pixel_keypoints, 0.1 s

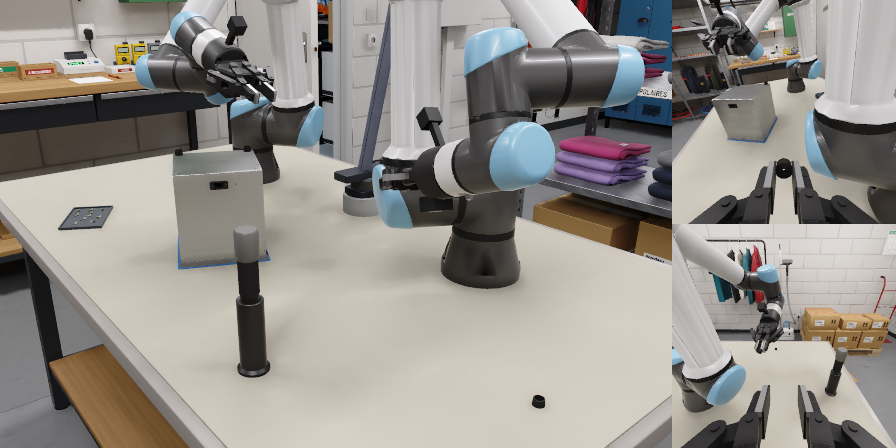R -137 -234 1113, 58 58 -57, -79 22 -58, 28. L 95 -66 988, -46 5 89, 89 -4 46, 16. Camera 1275, 0 -94 -35

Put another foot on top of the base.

R390260500434301500411305500 L579416524537412514527413521
